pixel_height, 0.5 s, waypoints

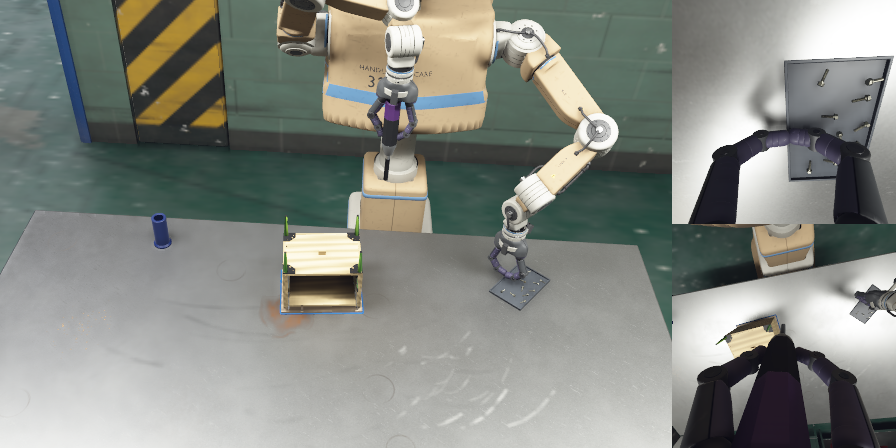R 158 984 1429, -2 100 1, 96 2 -26, 26, tips 0 -26 146, 0 17 146. L 489 1412 1398, 1 100 -1, 73 -1 -68, 0, tips 0 11 131, 0 -1 128. Base. Camera 1416, 2 66 75, 100 -3 0

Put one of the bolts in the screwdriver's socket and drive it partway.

R391132433500500500486t500527490i500461476 L499273004501500500500t500487492i500510493 B500500500
